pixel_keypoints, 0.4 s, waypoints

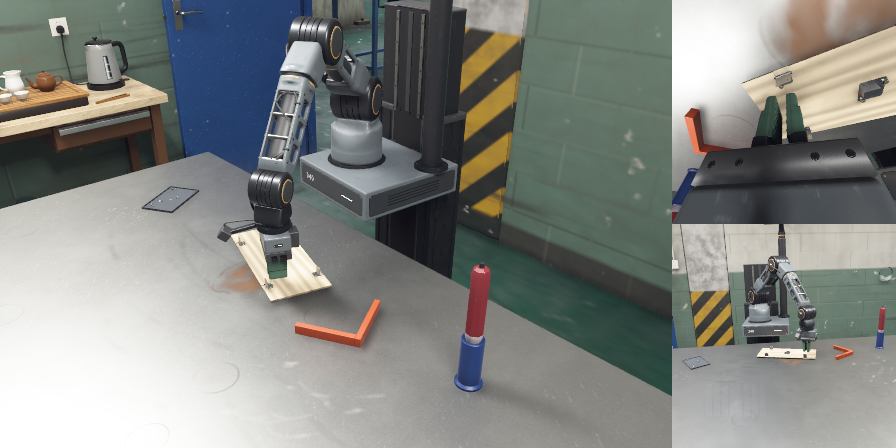R -124 97 1246, 2 88 47, -24 -46 86, 10. Base. Camera 1477, -2 -88 -47

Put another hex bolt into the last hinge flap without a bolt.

R436485497441568495439554499 B500500501
